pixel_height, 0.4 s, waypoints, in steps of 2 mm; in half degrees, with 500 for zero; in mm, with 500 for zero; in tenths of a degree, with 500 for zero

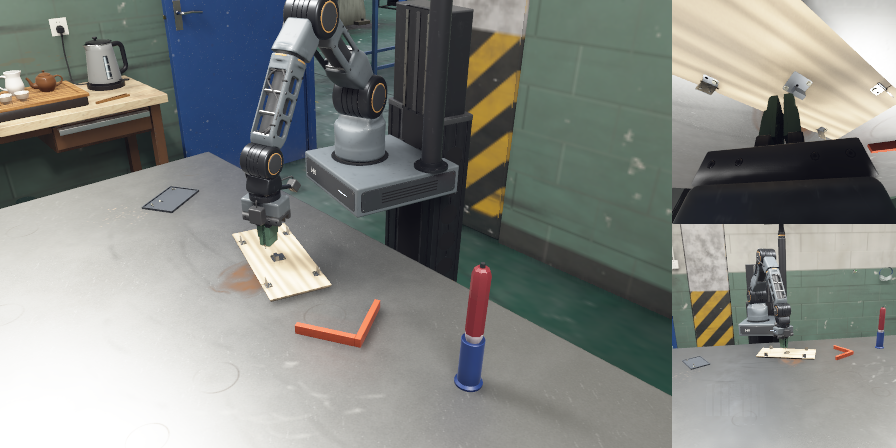R -164 657 1180, 1 100 0, 91 -1 -41, 5. Base. Camera 1477, -1 47 88, 100 2 0

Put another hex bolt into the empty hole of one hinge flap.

R245225411501552500501 B500500500
